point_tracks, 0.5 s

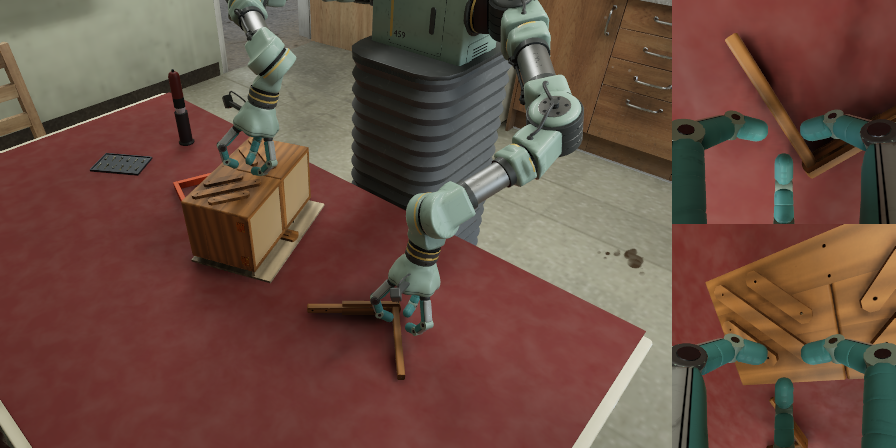R -193 -119 1171, -29 83 48, 88 4 48, 35, tips 0 -25 132, 22 13 133, -22 13 133. L 126 189 1052, -18 86 48, -98 -16 -8, 34, tips 0 25 133, 22 -12 132, -22 -13 133. Base. Camera 835, -1 -79 -61
0: (257.4, 115.8, 1.113)
1: (232.4, 166.3, 1.158)
2: (256.8, 168.4, 1.184)
3: (0.000, -0.025, 0.132)
4: (0.022, 0.013, 0.133)
5: (-0.022, 0.013, 0.133)
10: (415.7, 270.0, 0.995)
11: (386.5, 319.0, 1.050)
12: (413.9, 323.1, 1.054)
13: (0.000, 0.025, 0.133)
14: (0.022, -0.012, 0.132)
15: (-0.022, -0.013, 0.133)
base: (0.000, 0.000, 0.000)

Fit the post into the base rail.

0: (257.4, 115.6, 1.113)
1: (232.4, 166.1, 1.158)
2: (256.8, 168.3, 1.184)
10: (412.4, 288.1, 1.009)
11: (384.9, 335.9, 1.064)
12: (409.4, 339.6, 1.068)
13: (0.000, 0.023, 0.133)
14: (0.020, -0.011, 0.133)
15: (-0.020, -0.011, 0.133)
